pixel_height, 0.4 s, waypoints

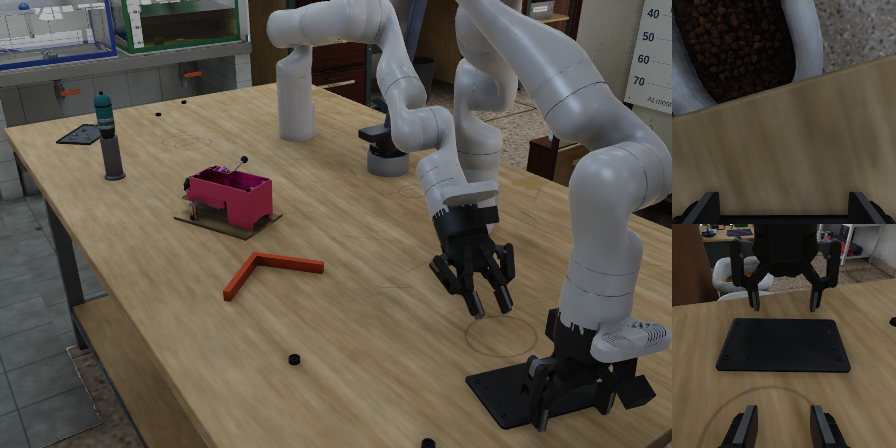R 223 529 789, 26 59 -77, -95 -1 -32, 39. L 287 563 596, 0 100 0, -95 0 -31, 85. Camera 586, 0 46 89, 100 0 0

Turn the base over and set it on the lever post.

R489317029499500500500 L570410023501500500500
